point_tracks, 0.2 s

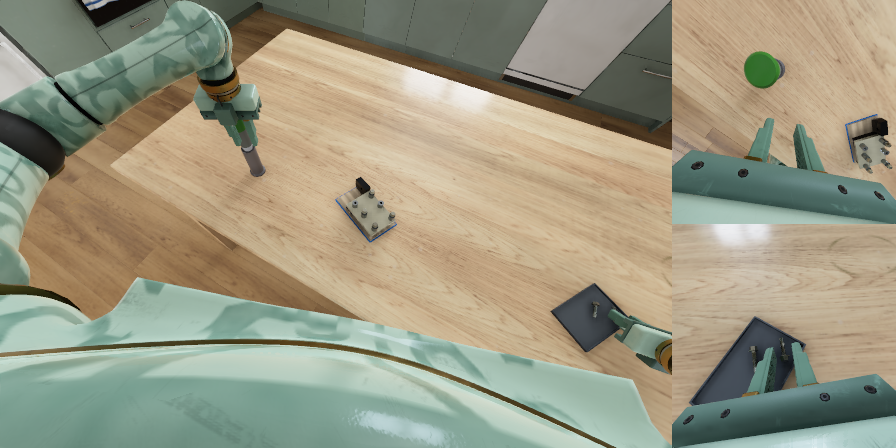R 641 211 535, 33 -15 93, 92 29 -28, 23. L -210 -197 562, 0 45 89, 100 0 0, 29. Base. Camera 601, 0 -46 -89
0: (677.7, 353.5, 0.424)
1: (611.9, 314.4, 0.541)
2: (636.3, 322.1, 0.529)
10: (223.4, 89.8, 0.455)
11: (255.2, 138.5, 0.562)
12: (234.3, 138.6, 0.562)
base: (0.000, 0.000, 0.000)

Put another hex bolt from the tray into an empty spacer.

0: (673.1, 353.8, 0.429)
1: (609.3, 315.0, 0.547)
2: (633.4, 322.7, 0.535)
10: (223.4, 89.8, 0.456)
11: (255.2, 138.5, 0.562)
12: (234.3, 138.6, 0.562)
